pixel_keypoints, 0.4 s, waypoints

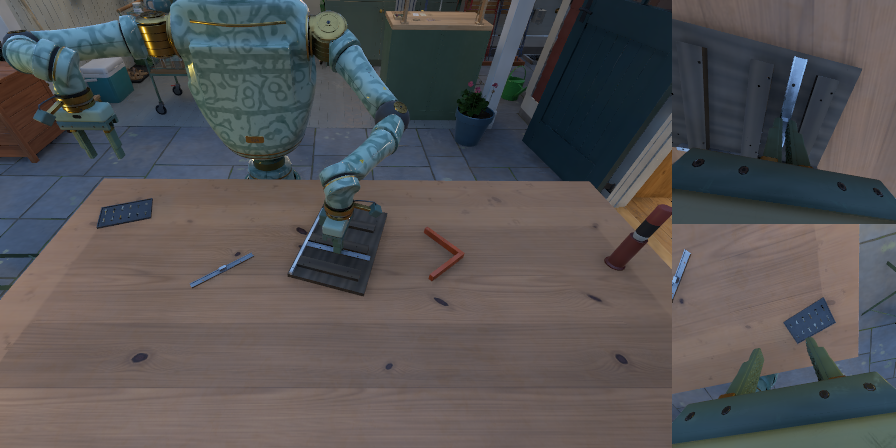R -573 -177 816, -1 72 70, -100 -1 0, 59. L 6 59 852, -1 72 70, -30 66 -69, 7. Base. Camera 690, 1 -72 -69

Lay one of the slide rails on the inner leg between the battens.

R245323500 L502491519500544521502537514 B500500500
